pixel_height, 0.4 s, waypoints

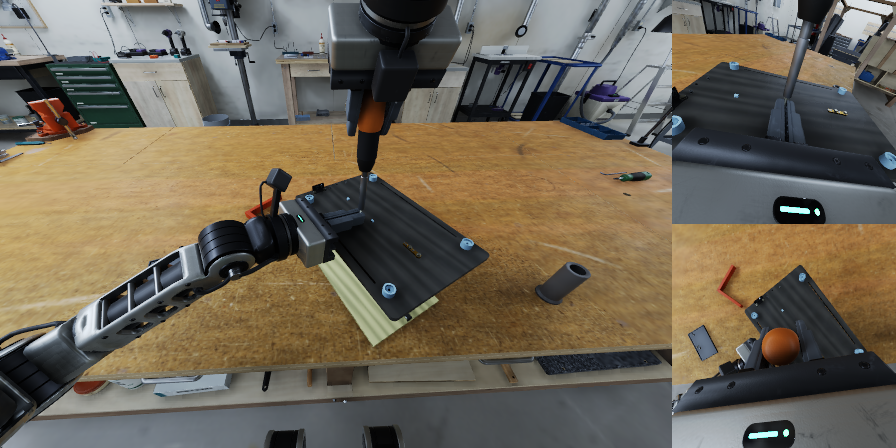R 44 103 317, -6 87 49, 99 1 10, 34. L 35 256 301, 85 16 51, 51 0 -86, 2. Base. Head -2 42. Camera 448, 0 67 74, 100 0 0

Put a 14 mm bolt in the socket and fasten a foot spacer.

R367127340500500499490 L355215196507500488498 E500500
